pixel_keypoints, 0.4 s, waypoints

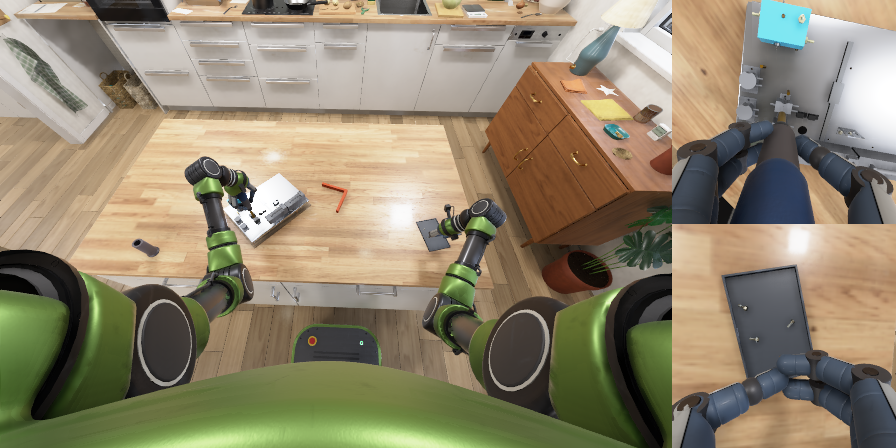R 427 42 902, 16 27 95, 98 -18 -12, 0, tips 0 -5 129, 12 3 130, -12 5 131. L -351 -83 882, -3 51 86, 65 -65 40, 19, tips 0 16 144, 12 -18 146, -12 -21 146. Base. Camera 876, 0 -50 -87

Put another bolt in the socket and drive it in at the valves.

R614503501t500505497i500498499m500495498 L398433483411462482407466488t500471484i500523491m500526490 B500500500
